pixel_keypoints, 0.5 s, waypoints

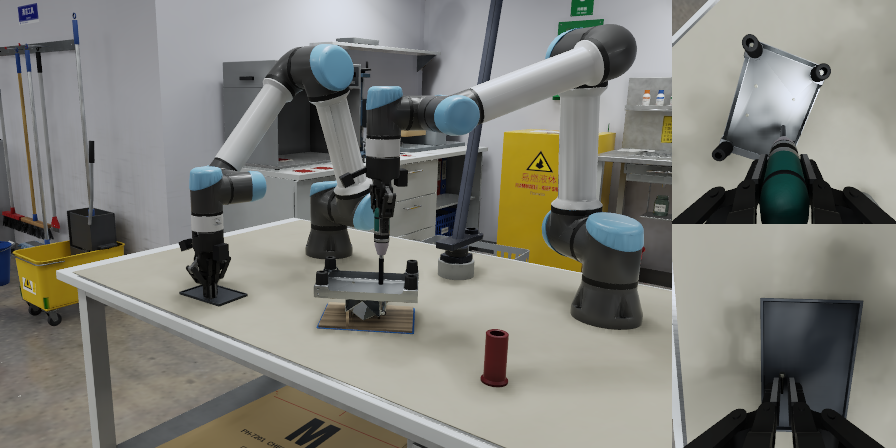R -310 159 1464, -1 98 22, 58 -17 80, 8. L 103 -4 1335, 0 97 23, -20 -22 95, 35. Camera 503, 0 -98 -22

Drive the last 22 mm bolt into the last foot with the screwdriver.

R372523500369597498379590502 L545413499542489496547496503
